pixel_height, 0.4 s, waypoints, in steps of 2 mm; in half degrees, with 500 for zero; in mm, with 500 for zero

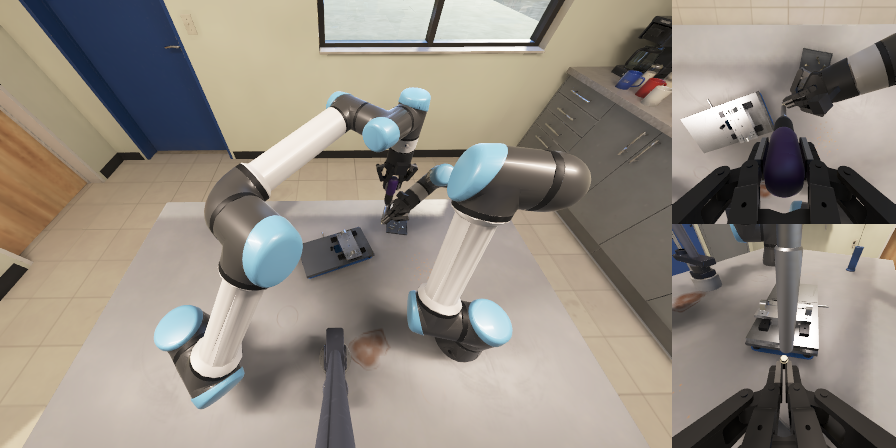R 216 750 588, -75 50 -45, -51 0 86, 3. L 196 541 581, 0 100 -1, 100 0 1, 34. Camera 1616, 0 80 60, 100 0 0

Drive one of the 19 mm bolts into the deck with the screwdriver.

R386216438500500500497 L391183537500500500490
